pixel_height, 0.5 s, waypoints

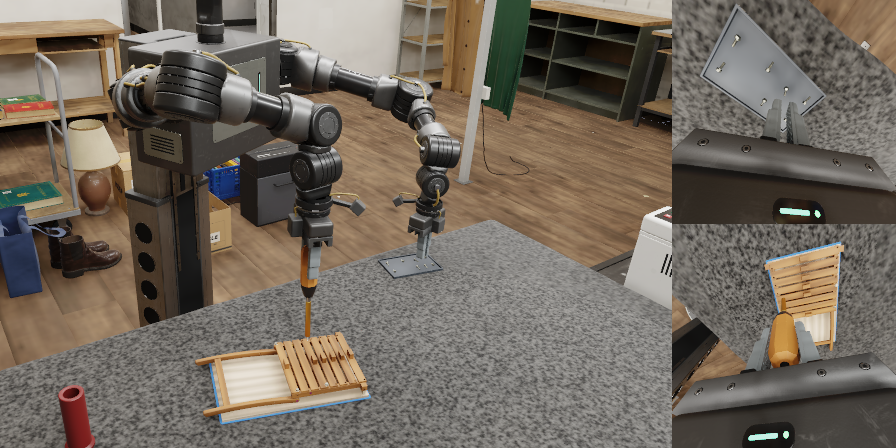R -20 615 1048, -2 100 -1, 32 -1 -95, 31. L 273 793 1457, -1 100 0, 62 0 79, 9. Base. Camera 829, 2 44 90, 100 -5 0

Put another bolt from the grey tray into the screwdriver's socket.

R305265212500500500469 L420255024500500500501 B500500500
